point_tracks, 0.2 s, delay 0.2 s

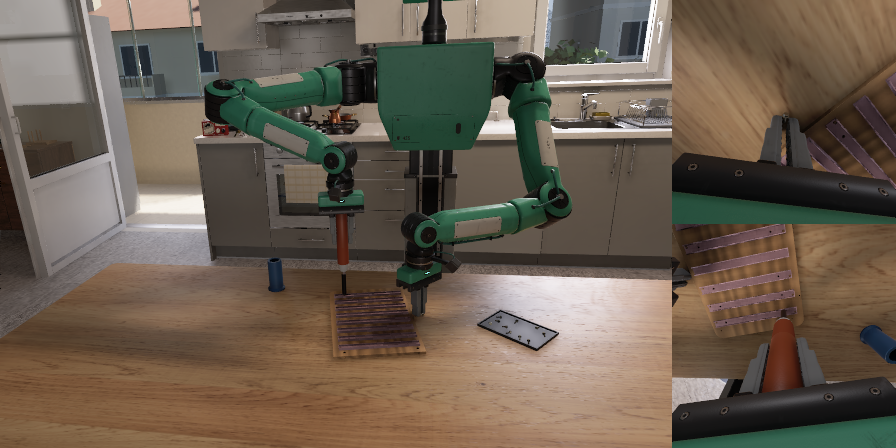R 16 37 1251, 4 94 33, -100 5 -3, 29. L 204 211 1214, 4 95 32, -78 23 -58, 6. Base. Camera 606, -4 -95 -32
0: (339.5, 192.1, 1.211)
1: (350.9, 237.2, 1.251)
2: (331.6, 238.2, 1.250)
10: (418.5, 263.8, 1.176)
11: (414.1, 310.5, 1.206)
12: (421.4, 306.9, 1.221)
base: (0.000, 0.000, 0.000)

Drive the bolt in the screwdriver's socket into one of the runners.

0: (339.0, 189.3, 1.210)
1: (344.5, 234.7, 1.251)
2: (336.7, 235.1, 1.250)
10: (418.9, 264.0, 1.175)
11: (414.3, 310.8, 1.204)
12: (422.1, 307.0, 1.221)
